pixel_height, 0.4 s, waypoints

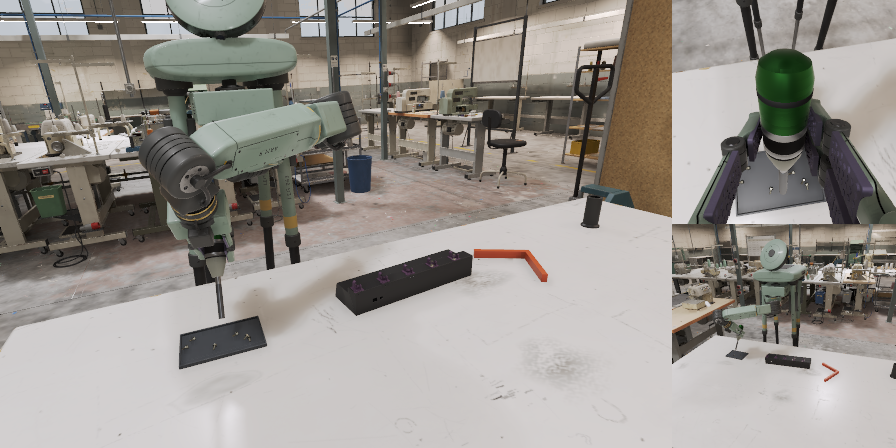R -235 265 631, -13 76 64, 98 -1 21, 37. Base. Camera 429, -2 34 94, 100 6 0

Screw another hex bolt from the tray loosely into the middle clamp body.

R214248165500500500484 B500529501
